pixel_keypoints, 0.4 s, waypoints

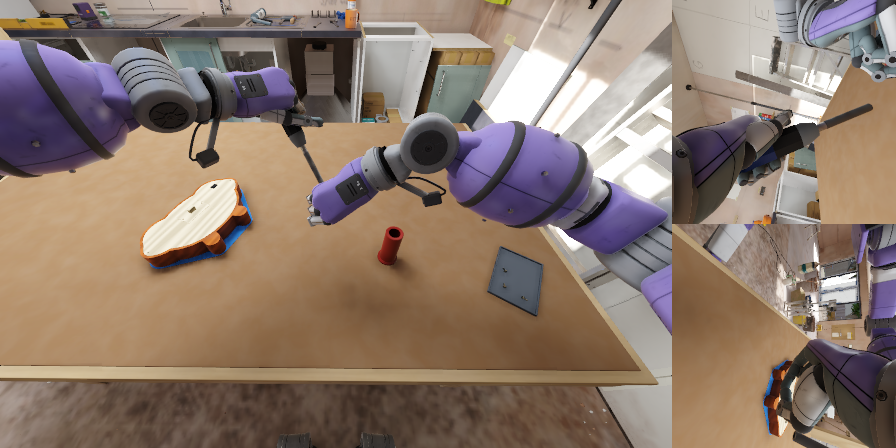R -28 -29 444, -41 3 91, -74 57 -35, 0, tips 17 40 106, 19 52 109, 6 45 63, -10 43 56. L -88 -212 451, 16 -15 98, -91 36 20, 0, tips 63 -97 79, 21 -37 82, 5 -33 71, -11 -31 64. Base. Head 0 50. Camera 1253, 0 -64 -77

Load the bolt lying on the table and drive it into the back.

R513465499488472500481481500t504515490i503486489r500499501 L433317518454355515465346512t501501501i500500494m500498494r500498497 B500500500
